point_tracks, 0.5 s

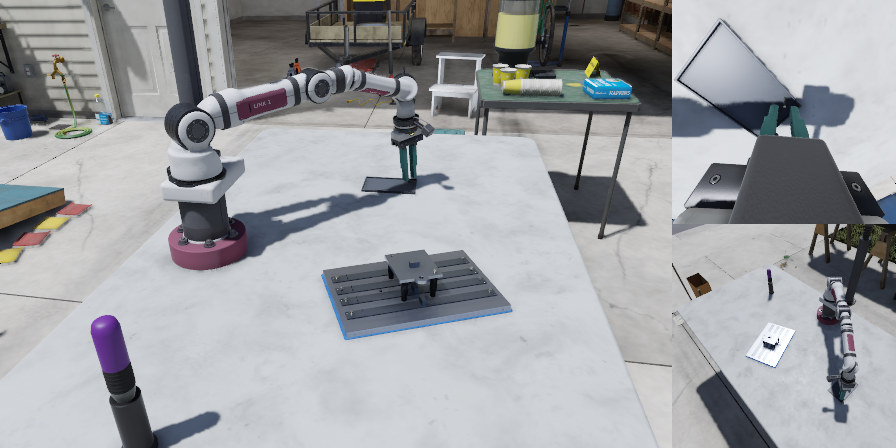R 207 -139 1480, 13 85 52, 84 -37 39, 17. Camera 1355, -3 -89 -46
0: (406.0, 133.9, 1.418)
1: (403.3, 175.9, 1.472)
2: (413.6, 171.5, 1.487)

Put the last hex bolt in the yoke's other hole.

0: (406.3, 137.3, 1.424)
1: (404.0, 178.6, 1.480)
2: (413.0, 175.0, 1.492)
